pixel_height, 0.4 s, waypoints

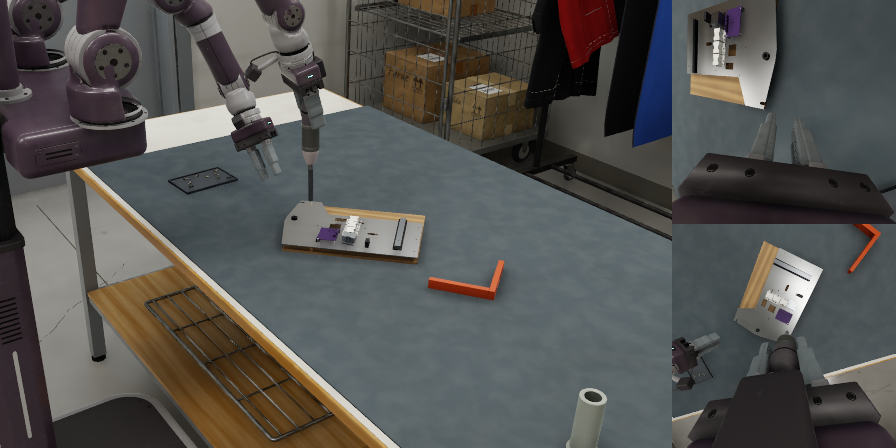R -33 545 1548, 25 96 15, 44 2 -90, 36. L -139 767 1785, 40 85 -35, -85 48 19, 24. Base. Camera 845, 1 45 89, 100 -2 0

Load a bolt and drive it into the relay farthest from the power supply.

R312116301500500499490 L280168076532545492501 B500500500
